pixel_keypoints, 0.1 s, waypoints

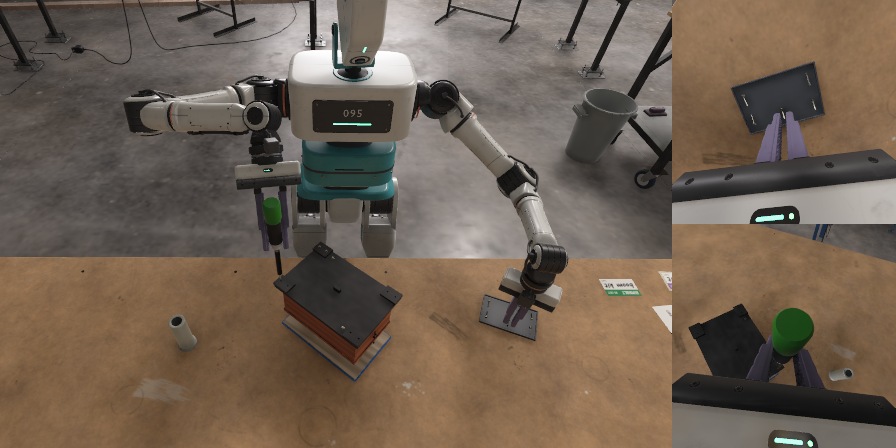R -125 41 873, 9 99 10, -99 10 -13, 30. L 466 255 1117, -2 69 72, 86 38 -34, 9. Base. Camera 1767, 2 -69 -72

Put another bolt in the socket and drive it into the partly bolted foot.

R433443504444528502435530506 L687601514678648503664639506 B500500500
